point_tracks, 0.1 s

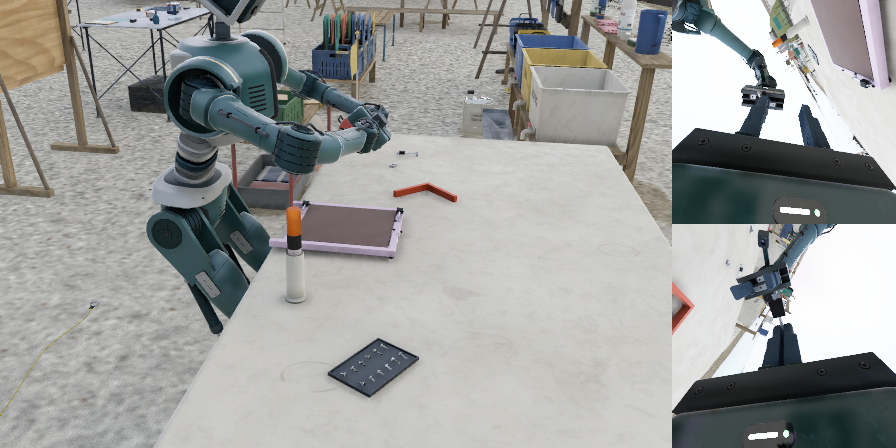R 99 -277 1799, 17 -34 92, -63 -76 -16, 3. L 92 -241 1889, -17 40 -90, 69 70 18, 44. Base. Camera 738, 1 -91 -41
0: (366.2, 128.9, 1.688)
1: (374.7, 122.7, 1.801)
2: (369.4, 116.1, 1.797)
10: (372.9, 125.2, 1.997)
11: (375.5, 145.1, 1.895)
12: (359.9, 128.6, 1.883)
base: (0.000, 0.000, 0.000)

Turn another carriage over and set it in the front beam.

0: (368.4, 113.7, 1.702)
1: (376.6, 107.2, 1.814)
2: (371.7, 101.4, 1.810)
10: (374.7, 110.8, 1.998)
11: (377.4, 129.9, 1.896)
12: (361.8, 113.3, 1.884)
